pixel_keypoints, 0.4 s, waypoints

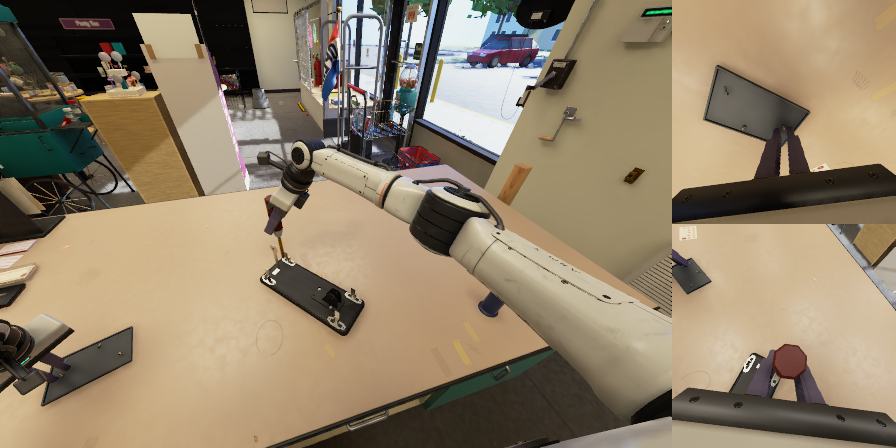R -182 4 643, -48 58 65, 26 -62 74, 30. L -606 318 484, -36 63 69, -31 61 -73, 11. Base. Head -14 40. Camera 572, 0 -77 -64

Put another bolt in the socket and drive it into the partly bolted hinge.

R450460504435504522438498487 L188701502216726511227711494 B500500500
